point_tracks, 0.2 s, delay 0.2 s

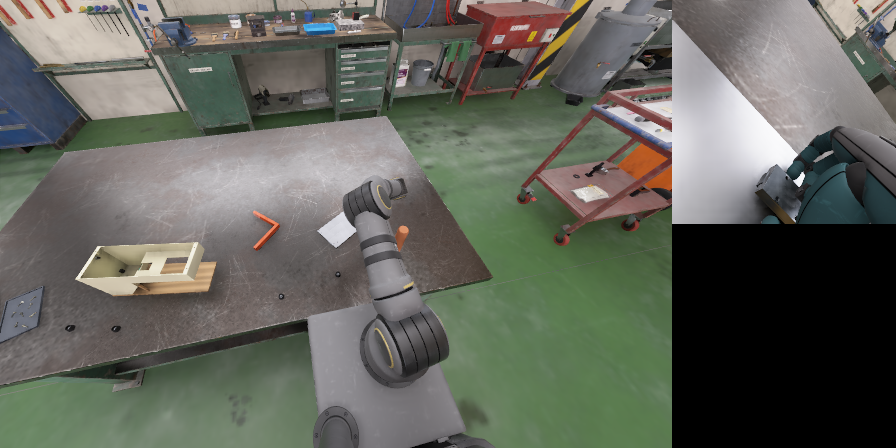R 120 -61 948, 0 60 80, -69 -58 43, 22, tips 13 15 91, 14 64 91, 5 36 62. Base. Camera 1492, 0 -59 -81
0: (366.7, 188.1, 0.851)
1: (367.2, 211.4, 0.939)
2: (359.7, 205.9, 0.957)
3: (0.013, 0.015, 0.091)
4: (0.014, 0.064, 0.091)
5: (0.005, 0.036, 0.062)
base: (0.000, 0.000, 0.000)

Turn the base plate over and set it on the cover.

0: (366.9, 188.2, 0.852)
1: (366.7, 211.0, 0.940)
2: (360.5, 206.4, 0.955)
3: (0.014, 0.020, 0.091)
4: (0.014, 0.058, 0.091)
